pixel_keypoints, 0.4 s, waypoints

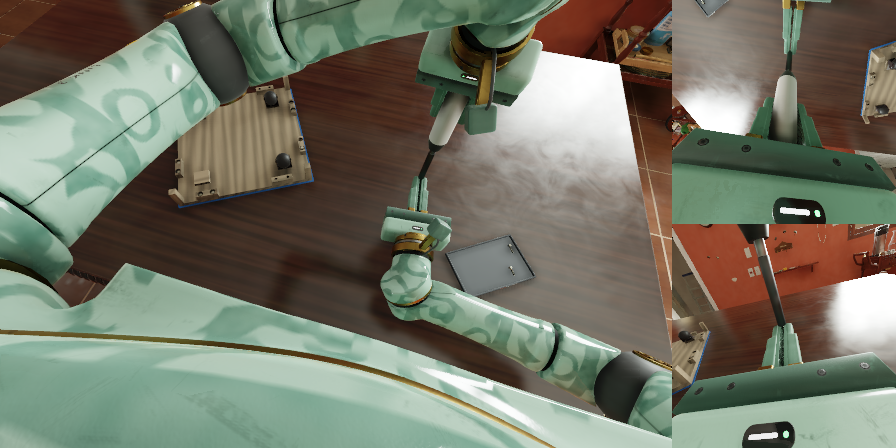R 160 -75 558, 21 -88 43, 98 19 -9, 3. L 163 -161 412, 13 14 98, -93 -34 17, 30. Base. Camera 1321, 0 -44 -90

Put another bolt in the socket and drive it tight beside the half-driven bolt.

R576524498575438497589441496 L646233491606325488620331500
